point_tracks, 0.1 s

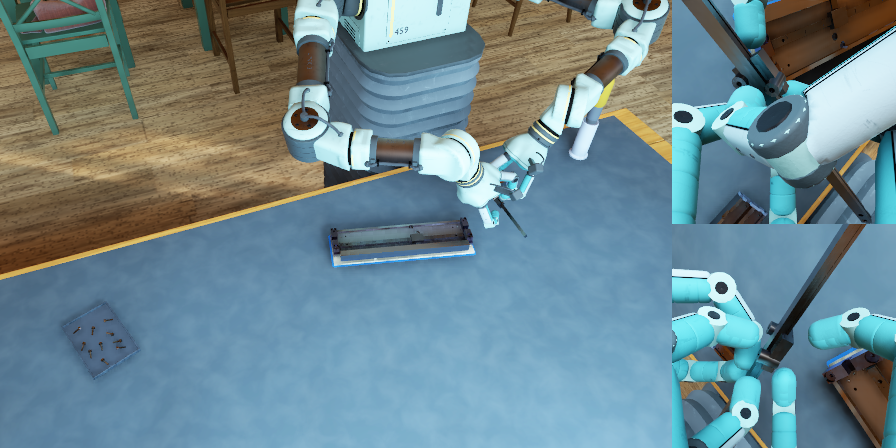R 343 -43 1245, 54 35 76, -76 60 26, 37, tips 0 -27 133, 23 13 132, -23 13 133. L 335 -70 1261, -55 70 44, -76 -20 -62, 5, tips 0 14 131, 6 -5 129, -7 -5 129. Base. Camera 986, 0 -68 -73
0: (474.5, 180.1, 1.153)
1: (505.5, 194.9, 1.237)
2: (483.5, 210.9, 1.252)
3: (0.000, -0.027, 0.133)
4: (0.023, 0.013, 0.132)
5: (-0.023, 0.013, 0.133)
10: (527.1, 149.1, 1.208)
11: (485.1, 189.6, 1.254)
12: (491.9, 192.4, 1.269)
13: (0.000, 0.014, 0.131)
14: (0.006, -0.005, 0.129)
15: (-0.007, -0.005, 0.129)
base: (0.000, 0.000, 0.000)

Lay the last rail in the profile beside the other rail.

0: (474.7, 180.2, 1.154)
1: (505.6, 195.1, 1.238)
2: (483.8, 210.9, 1.253)
3: (0.000, -0.025, 0.133)
5: (-0.022, 0.013, 0.133)
10: (527.3, 149.1, 1.208)
11: (485.9, 189.9, 1.255)
12: (491.4, 192.1, 1.267)
13: (0.001, 0.004, 0.126)
14: (0.002, 0.005, 0.119)
15: (-0.007, 0.005, 0.125)
